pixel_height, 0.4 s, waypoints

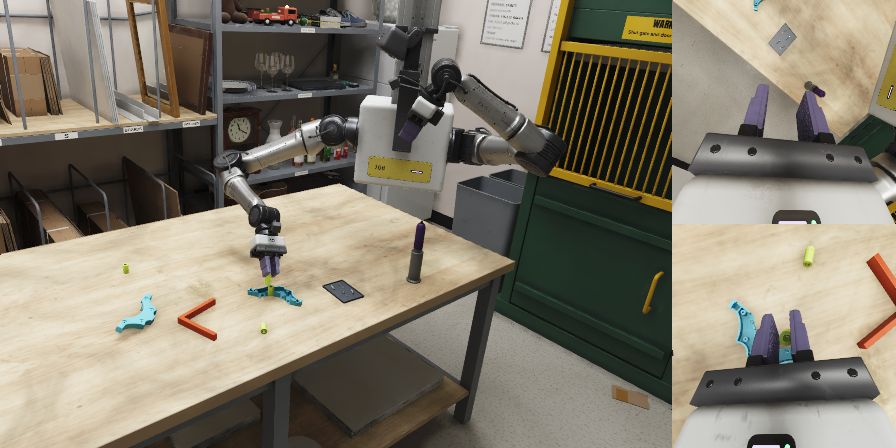R -137 739 1360, 21 65 -73, -85 -25 -46, 16. L 212 315 1370, -39 91 15, 33 -1 94, 36. Base. Camera 834, 3 39 92, 100 -7 0

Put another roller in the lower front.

R285274074495480502484 L408133519500500500500 B500500500
